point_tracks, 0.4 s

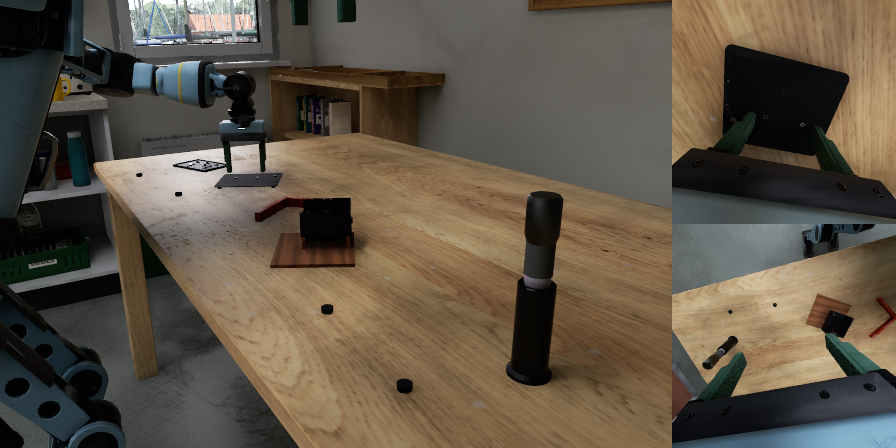R -18 -258 696, 2 95 31, -49 -26 83, 110. L -236 -149 1491, 2 95 32, -100 2 2, 77. Base. Camera 356, -2 -95 -31
0: (317.2, -97.6, 0.658)
1: (347.7, 9.9, 0.642)
2: (297.4, 15.0, 0.750)
10: (241.7, 120.5, 1.454)
11: (226.7, 166.8, 1.492)
12: (263.5, 166.1, 1.490)
base: (0.000, 0.000, 0.000)

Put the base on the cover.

0: (317.2, -97.5, 0.658)
1: (347.7, 10.0, 0.642)
2: (297.4, 15.1, 0.750)
10: (242.2, 127.2, 1.459)
11: (227.3, 173.1, 1.498)
12: (263.9, 172.5, 1.496)
